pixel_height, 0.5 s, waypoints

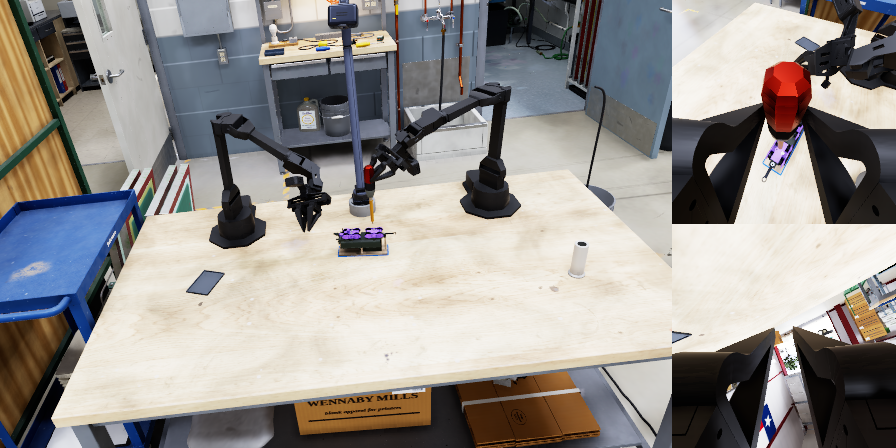R -171 857 1393, -14 53 -84, 88 -32 -35, 16. L 44 731 1453, -75 58 -33, -40 0 91, 30. Camera 1003, -5 52 85, 100 9 0

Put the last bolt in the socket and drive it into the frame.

R281231136547575462500 L372180262499498500490
